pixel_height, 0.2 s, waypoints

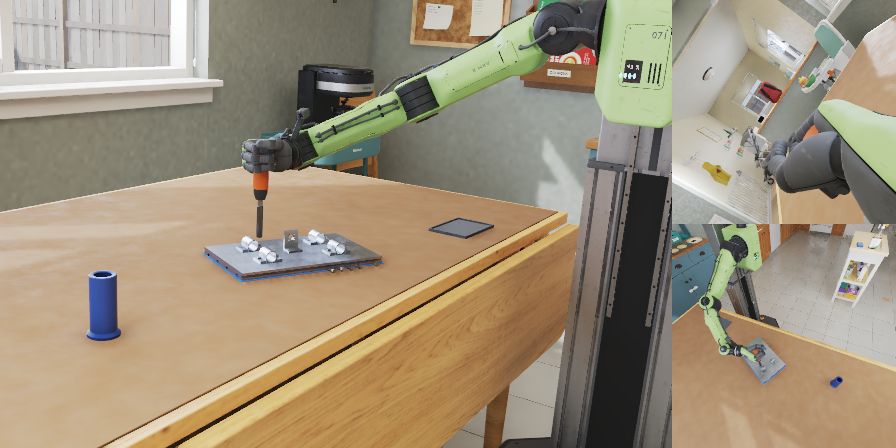R -105 255 1454, 30 -4 -95, -95 0 -30, 0, tips 35 64 102, 20 38 68, 5 37 67, -10 34 61. Base. Camera 466, 1 25 97, 100 -5 0

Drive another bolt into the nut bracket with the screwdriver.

R276142235502490501500t499501500i501508489m501509490r499508494 B499500500
